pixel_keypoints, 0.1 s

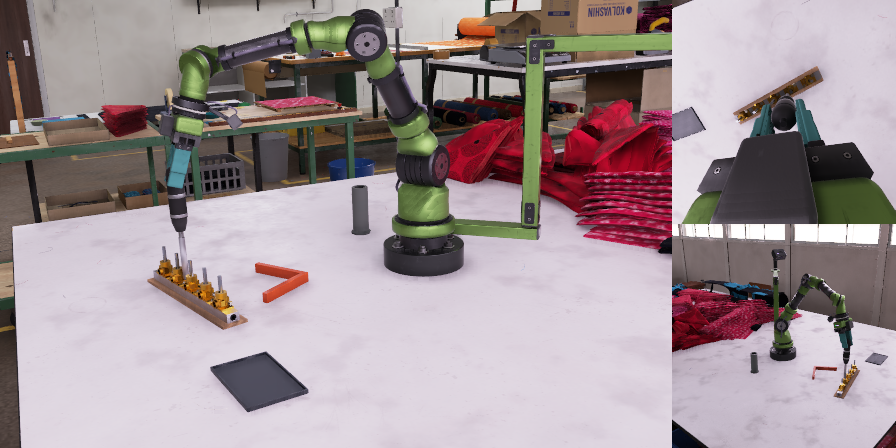R -306 -86 1407, -25 95 18, -33 -25 91, 33. Camera 540, -4 -96 -29

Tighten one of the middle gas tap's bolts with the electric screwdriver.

R352337500340431510338428489
